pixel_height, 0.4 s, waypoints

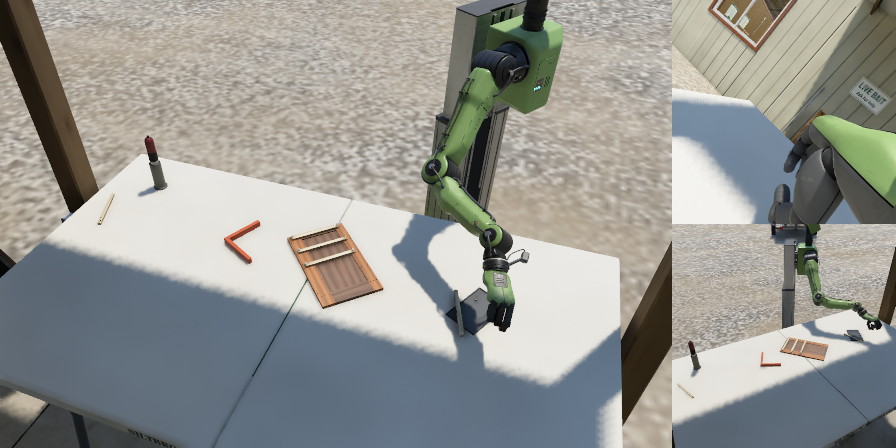R 389 1100 890, -12 90 -42, -3 -42 -91, 7, tips 17 31 107, 18 63 108, 7 43 74, -10 40 66. Base. Camera 1197, -1 65 76, 100 1 0

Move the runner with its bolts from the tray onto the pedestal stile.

R486323078519543484499t500500500m500500499r500500500
